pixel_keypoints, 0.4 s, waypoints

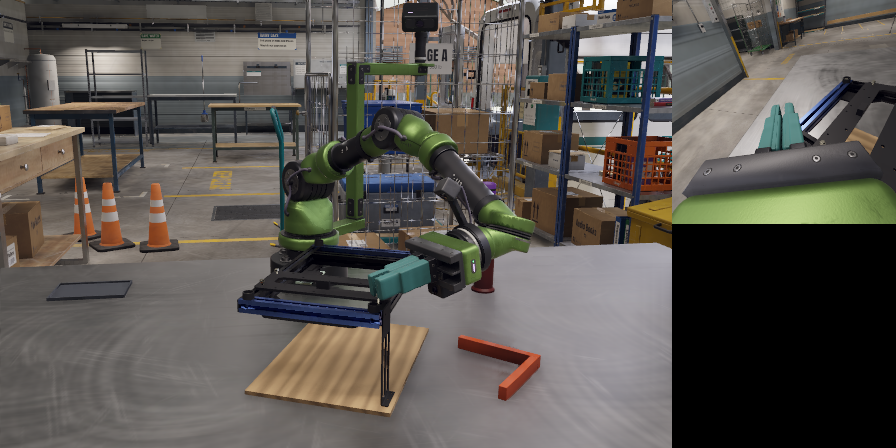R 58 76 801, -85 29 -44, -51 -19 84, 6. Camera 431, 0 -97 -22

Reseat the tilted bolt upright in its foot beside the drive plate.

R613545514545593519536586512
